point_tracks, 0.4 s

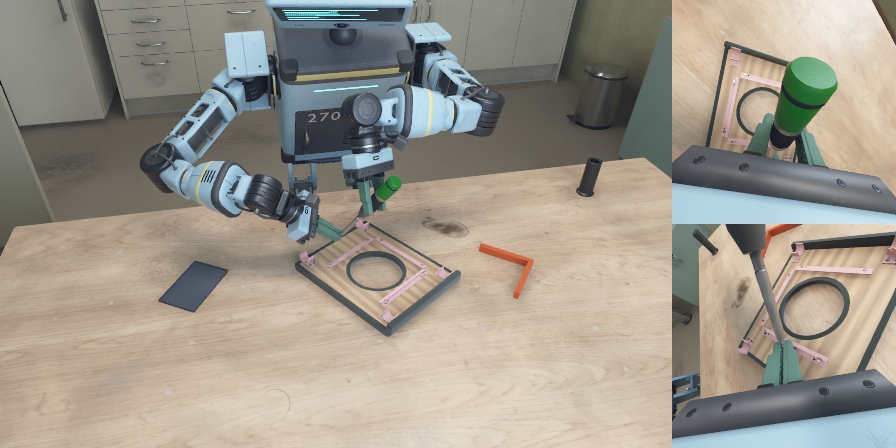R -1 25 1268, 75 43 50, -7 81 -58, 2. L 83 -37 1163, 15 97 21, -72 25 -64, 31. Base. Camera 876, -1 -80 -60
0: (294.4, 211.4, 1.209)
1: (334.8, 229.8, 1.275)
2: (334.2, 237.3, 1.262)
10: (365.9, 151.1, 1.138)
11: (365.4, 208.8, 1.147)
12: (381.3, 203.5, 1.179)
base: (0.000, 0.000, 0.000)

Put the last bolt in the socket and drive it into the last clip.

0: (293.1, 210.2, 1.207)
1: (333.7, 227.5, 1.275)
2: (332.8, 237.8, 1.258)
10: (365.9, 150.4, 1.137)
11: (370.2, 206.5, 1.156)
12: (376.5, 204.4, 1.169)
